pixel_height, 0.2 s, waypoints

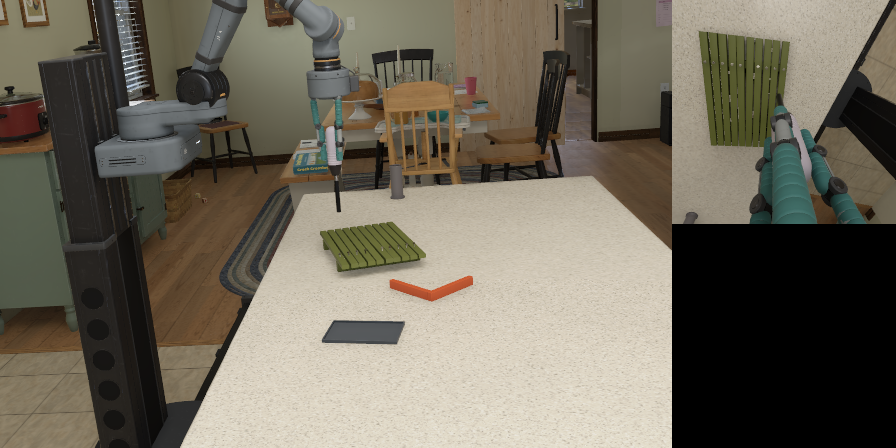R -34 348 1872, -1 100 0, -51 0 -86, 34. Base. Camera 631, -2 27 96, 100 8 0

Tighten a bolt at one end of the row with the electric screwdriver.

R333152284500500500466 B500491500
